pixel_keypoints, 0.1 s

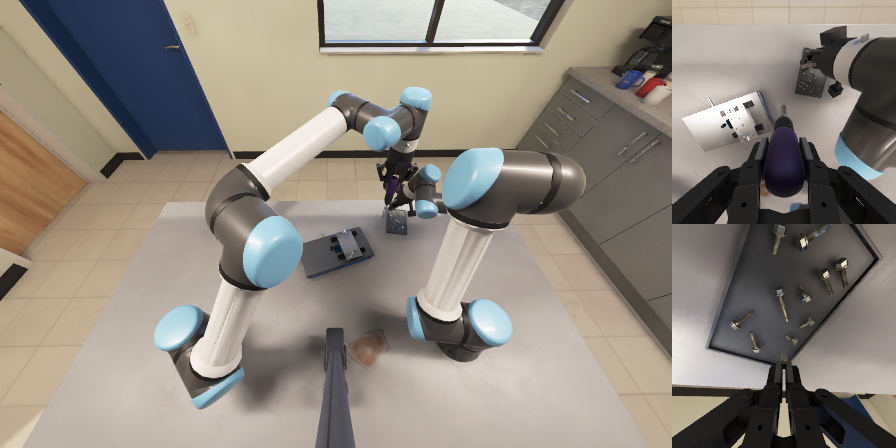R 273 -82 1077, -28 37 89, -90 21 -37, 3. L 197 -140 778, -1 61 80, 100 -1 1, 34. Camera 1616, 0 -60 -80

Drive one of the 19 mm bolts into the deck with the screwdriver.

R573450495557472484556472488 L563394499562438499548439499
